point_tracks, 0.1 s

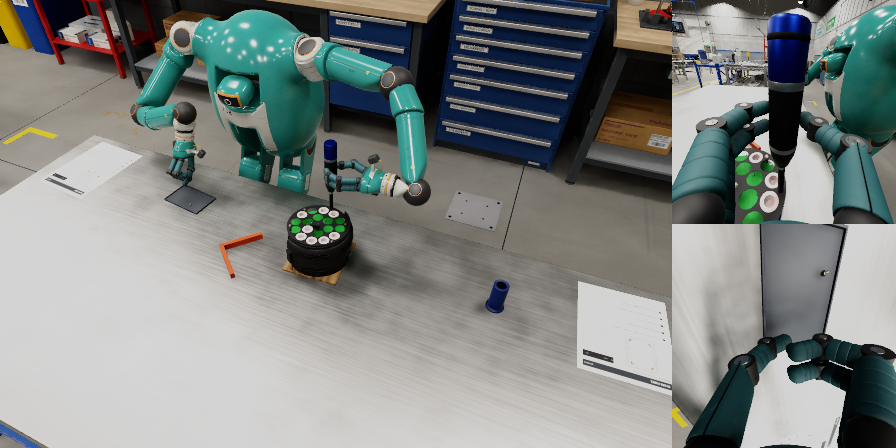R -516 -145 1609, -13 90 42, -41 33 -85, 0, tips 0 0 146, 12 11 108, -12 11 109. L -9 -144 1271, -91 -27 31, 41 -62 68, 28, tips 0 23 145, 12 -22 146, -12 -22 146. Base. Camera 1007, -1 -74 -67
0: (184.0, 146.5, 1.559)
1: (186.0, 179.7, 1.618)
2: (182.0, 181.2, 1.601)
3: (0.000, 0.000, 0.146)
4: (0.012, 0.011, 0.108)
5: (-0.012, 0.011, 0.109)
10: (373.4, 180.1, 1.234)
11: (335.3, 164.7, 1.287)
12: (327.9, 174.4, 1.254)
13: (0.000, 0.023, 0.145)
14: (0.012, -0.022, 0.146)
15: (-0.012, -0.022, 0.146)
base: (0.000, 0.000, 0.000)

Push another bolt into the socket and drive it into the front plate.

0: (184.1, 146.5, 1.559)
1: (186.1, 179.7, 1.618)
2: (182.1, 181.2, 1.601)
4: (0.012, 0.012, 0.109)
10: (373.7, 180.8, 1.235)
11: (334.4, 167.1, 1.284)
12: (329.4, 173.7, 1.261)
13: (0.000, -0.001, 0.136)
14: (0.012, -0.002, 0.139)
15: (-0.012, -0.002, 0.140)
